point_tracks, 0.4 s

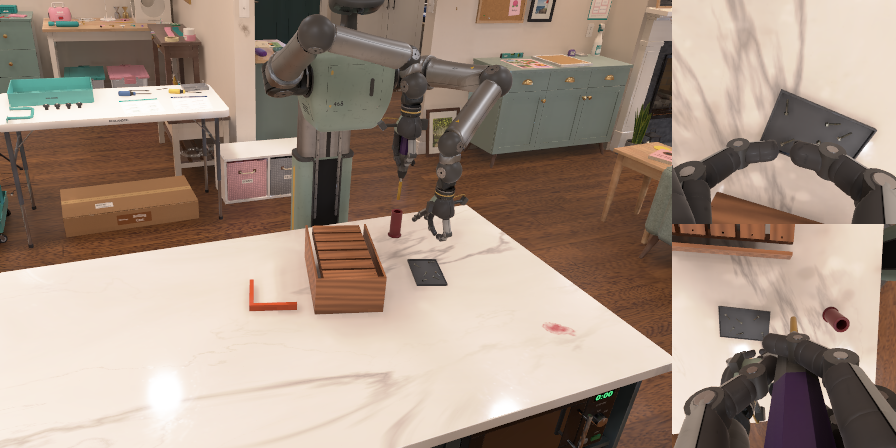R 210 -190 1772, -5 88 47, -28 -46 84, 23, tips 0 -11 144, 23 -7 141, 0 30 146, -23 -7 141. L 318 40 1847, -8 86 51, 39 49 -78, 8, tips 0 14 129, 23 -103 129, 0 -12 131, -23 -102 129. Base. Camera 1729, 5 -89 -46
0: (408.4, 122.5, 1.716)
1: (406.7, 163.2, 1.754)
2: (401.3, 157.9, 1.790)
3: (0.000, -0.011, 0.144)
4: (0.023, -0.007, 0.141)
5: (0.000, 0.030, 0.146)
6: (-0.023, -0.007, 0.141)
10: (441.6, 202.6, 1.787)
11: (437.4, 238.0, 1.837)
12: (432.8, 233.5, 1.858)
13: (0.000, 0.014, 0.129)
14: (0.023, -0.103, 0.129)
15: (0.000, -0.012, 0.131)
16: (-0.023, -0.102, 0.129)
base: (0.000, 0.000, 0.000)

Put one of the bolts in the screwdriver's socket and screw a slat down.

0: (408.5, 121.8, 1.717)
1: (405.9, 161.5, 1.761)
2: (402.3, 158.0, 1.785)
3: (0.000, 0.015, 0.128)
4: (0.023, -0.008, 0.140)
5: (0.000, -0.001, 0.136)
6: (-0.023, -0.008, 0.141)
10: (441.7, 202.1, 1.788)
11: (437.5, 237.6, 1.837)
12: (432.9, 233.1, 1.859)
15: (0.000, -0.013, 0.131)
